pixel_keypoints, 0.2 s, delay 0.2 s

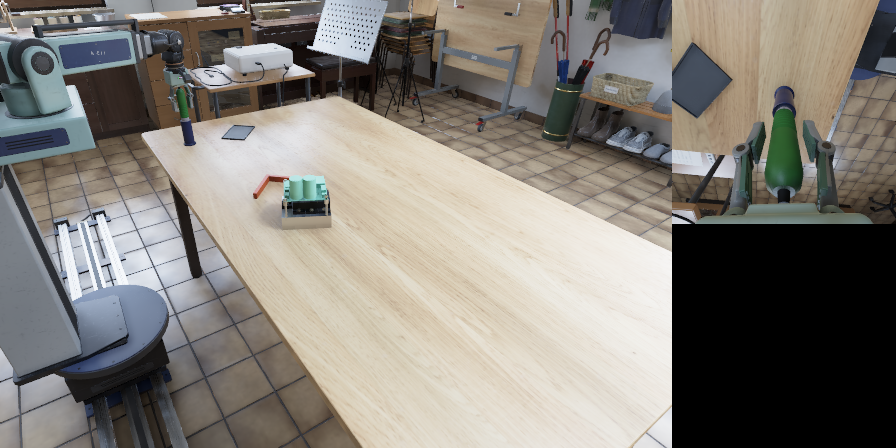R -573 -441 1606, -1 83 56, -73 38 -57, 48. Base. Camera 1428, 1 -84 -55

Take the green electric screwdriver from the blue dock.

R340274500350322493343324507
